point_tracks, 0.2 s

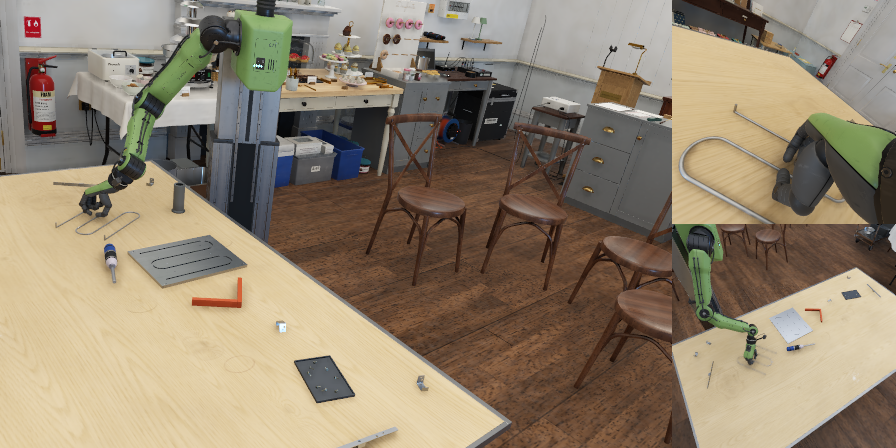R -797 -23 1965, -21 94 27, -96 -25 13, 4, tips 18 33 107, 18 61 108, 6 44 74, -10 40 66. Base. Camera 1657, 15 -90 -40
0: (96.7, 181.2, 1.932)
1: (96.4, 217.0, 1.964)
2: (89.9, 215.2, 1.967)
3: (0.018, 0.033, 0.107)
4: (0.018, 0.061, 0.108)
5: (0.006, 0.044, 0.074)
6: (-0.010, 0.040, 0.066)
base: (0.000, 0.000, 0.000)

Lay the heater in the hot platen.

0: (96.5, 183.0, 1.934)
1: (96.6, 218.6, 1.966)
2: (90.2, 216.8, 1.970)
5: (0.006, 0.044, 0.075)
